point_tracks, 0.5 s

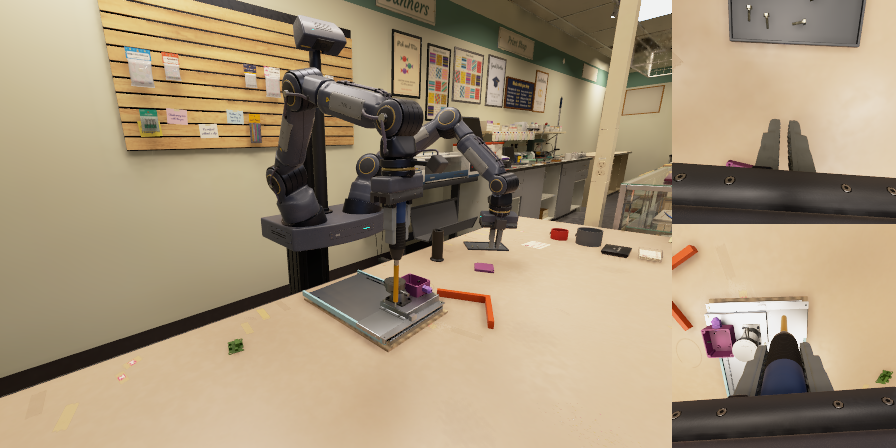R 123 23 608, 3 97 24, -73 19 -66, 32. L 567 74 1079, 5 93 38, 97 4 -24, 8. Base. Camera 1163, -4 -97 -24
0: (396.9, 174.6, 0.579)
1: (403.3, 231.8, 0.625)
2: (388.0, 237.3, 0.591)
10: (498.1, 212.1, 1.034)
11: (497.4, 243.8, 1.075)
12: (488.9, 243.3, 1.082)
base: (0.000, 0.000, 0.000)

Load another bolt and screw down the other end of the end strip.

0: (384.1, 189.6, 0.548)
1: (390.4, 249.4, 0.591)
2: (376.8, 254.8, 0.563)
10: (488.2, 207.2, 1.134)
11: (488.7, 238.5, 1.153)
12: (481.8, 236.7, 1.177)
